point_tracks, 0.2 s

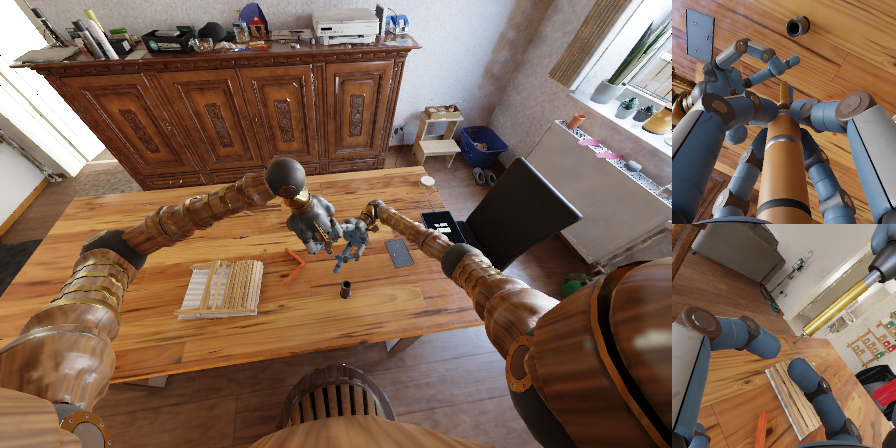R -12 114 846, -63 62 -47, -78 -50 39, 17, tips 0 -18 163, 146 0 158, 0 18 163, -146 0 158. L -39 44 728, 23 49 84, -23 86 -44, 23, tips 0 21 178, 21 0 178, 0 -22 178, -22 0 178. Base. Camera 992, 0 -61 -79
0: (351.7, 233.4, 0.902)
1: (335.7, 257.8, 0.839)
2: (327.7, 252.1, 0.853)
3: (0.000, -0.018, 0.163)
4: (0.146, 0.000, 0.158)
5: (0.000, 0.018, 0.163)
6: (-0.146, 0.000, 0.158)
10: (310.0, 217.2, 0.628)
11: (320.6, 243.6, 0.719)
12: (324.2, 231.0, 0.738)
13: (0.000, 0.021, 0.178)
14: (0.021, 0.000, 0.178)
15: (0.000, -0.022, 0.178)
16: (-0.022, 0.000, 0.178)
base: (0.000, 0.000, 0.000)

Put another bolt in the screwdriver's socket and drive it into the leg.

0: (354.4, 230.8, 0.908)
1: (338.8, 255.1, 0.847)
2: (330.8, 249.5, 0.861)
3: (0.000, -0.018, 0.162)
4: (0.146, 0.000, 0.157)
5: (0.000, 0.019, 0.163)
10: (309.9, 217.0, 0.627)
11: (321.2, 241.2, 0.721)
12: (323.6, 233.0, 0.734)
13: (-0.002, 0.000, 0.165)
14: (-0.007, -0.001, 0.161)
15: (0.001, 0.009, 0.158)
16: (0.009, 0.002, 0.158)
